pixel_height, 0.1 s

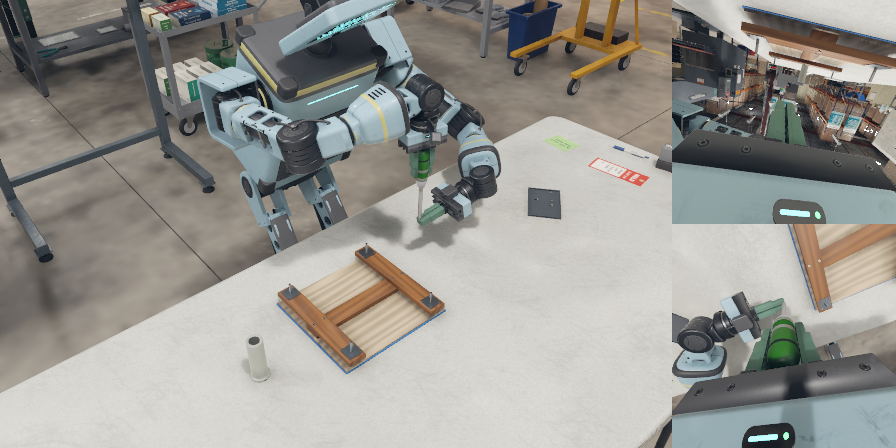R 176 829 1310, 1 100 0, -90 0 -44, 31. L 185 987 1316, -84 21 -50, 51 0 -86, 2. Base. Camera 1122, -3 60 80, 100 4 0

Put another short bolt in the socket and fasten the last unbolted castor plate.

R421169294500461500469 L422218136500500500498 B500500500
